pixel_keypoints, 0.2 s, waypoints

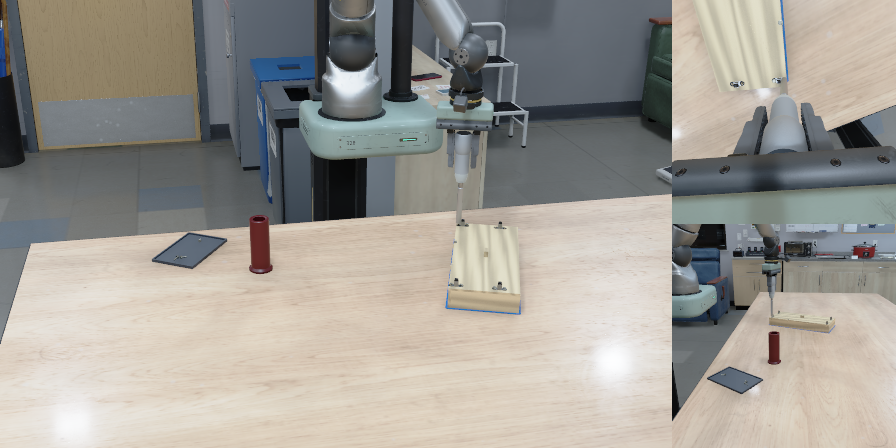R 260 -130 1793, 0 92 39, -98 -7 16, 35. Base. Camera 771, 0 -92 -39

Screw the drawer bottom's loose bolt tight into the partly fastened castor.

R627322501634406501613405500
